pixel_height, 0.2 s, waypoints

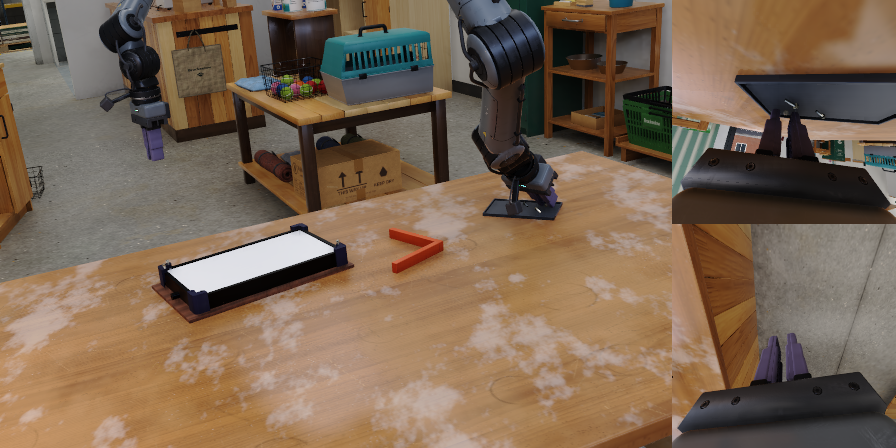R -459 431 1737, -1 100 0, -58 -1 81, 12. L 393 561 1560, 49 70 52, -72 0 69, 14. Base. Camera 583, -3 35 94, 100 10 0

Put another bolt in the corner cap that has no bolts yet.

R154153152 L546197022500500500497 B500500500
